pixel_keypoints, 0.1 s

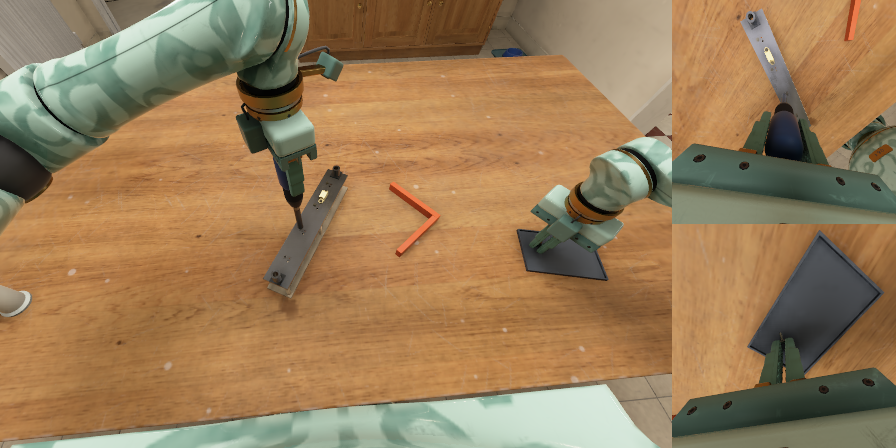R 410 41 565, 0 54 84, 63 65 -42, 6. L -69 -71 421, 1 54 84, 49 73 -48, 37. Base. Camera 515, 0 -54 -84

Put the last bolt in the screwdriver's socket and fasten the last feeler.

R746478499698525497707536501 L438320498460443504447413493 B500500500
